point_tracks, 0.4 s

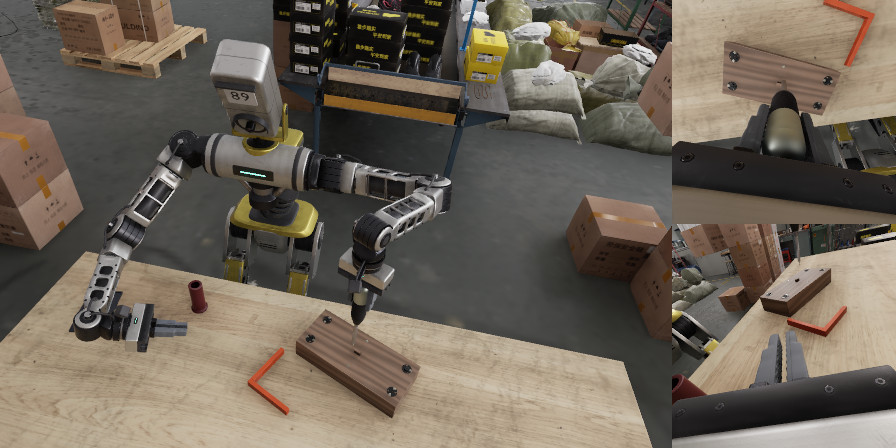R -384 262 1091, 95 12 29, 15 65 -75, 7. L 56 174 999, -8 76 65, -83 -41 38, 36. Base. Camera 1077, 7 -76 -65
0: (128.8, 325.7, 1.056)
1: (181.7, 323.7, 1.101)
2: (180.4, 332.7, 1.081)
10: (366.1, 262.5, 0.922)
11: (349.4, 293.5, 1.010)
12: (370.1, 305.1, 0.989)
base: (0.000, 0.000, 0.000)

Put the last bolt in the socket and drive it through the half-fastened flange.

0: (128.8, 325.7, 1.056)
1: (181.7, 323.4, 1.102)
2: (180.4, 332.9, 1.081)
10: (407.7, 271.7, 0.928)
11: (389.5, 302.8, 1.014)
12: (407.1, 312.3, 0.997)
